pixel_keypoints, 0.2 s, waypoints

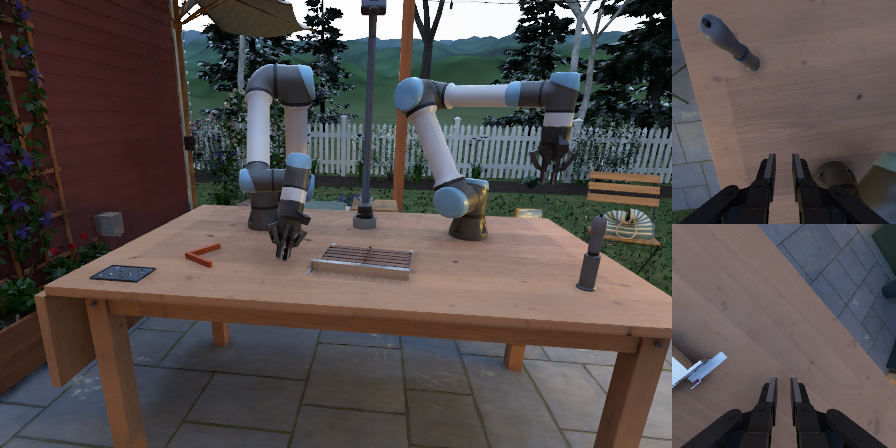R -155 82 1117, -16 98 -12, -77 -20 -61, 14. L 657 -148 1163, -1 96 29, -97 -8 23, 18. Camera 470, 1 -96 -28

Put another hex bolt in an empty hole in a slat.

R408484516405543494390537500 L717368500703427500717428500
